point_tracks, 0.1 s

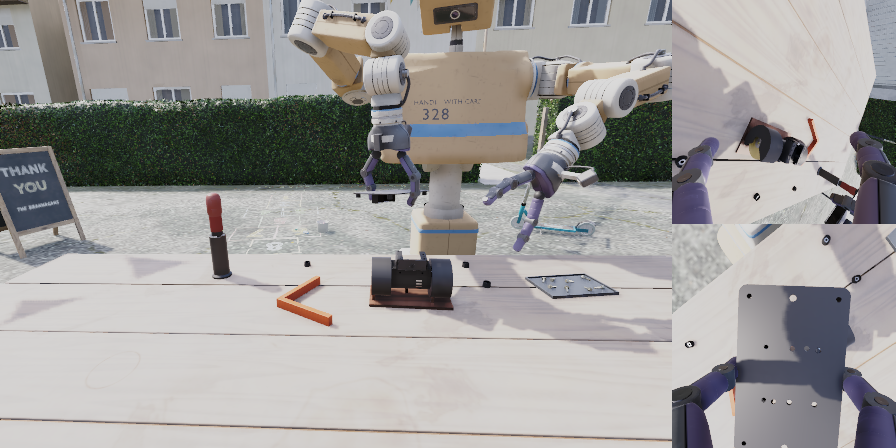R 115 -58 745, 10 93 34, 75 16 -64, 77, tips 0 -47 146, 0 47 147. L 309 -2 647, -64 77 -7, -62 -57 -54, 126, tips 0 75 146, 0 -74 147. Base. Camera 366, -2 -96 -28
0: (387.1, 137.5, 0.704)
1: (371.2, 193.2, 0.776)
2: (410.3, 198.1, 0.714)
3: (0.000, -0.047, 0.146)
4: (0.000, 0.047, 0.147)
10: (543.5, 172.1, 0.656)
11: (489.3, 197.7, 0.607)
12: (518.1, 243.3, 0.687)
13: (0.000, 0.075, 0.146)
14: (0.000, -0.074, 0.147)
base: (0.000, 0.000, 0.000)

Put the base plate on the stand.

0: (394.1, 144.4, 0.692)
1: (383.4, 199.9, 0.764)
2: (412.0, 206.6, 0.700)
3: (0.000, -0.037, 0.146)
4: (0.000, 0.034, 0.147)
10: (543.6, 172.1, 0.656)
11: (489.4, 197.8, 0.607)
12: (518.2, 243.3, 0.687)
